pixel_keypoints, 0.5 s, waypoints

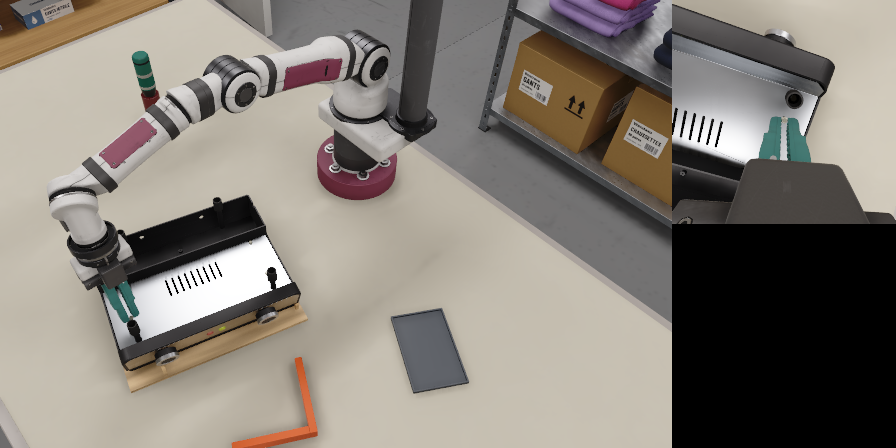R -337 142 1025, 8 73 68, -78 48 -42, 6. Camera 970, 1 -65 -76

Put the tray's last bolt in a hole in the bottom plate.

R269557505299628504287637506
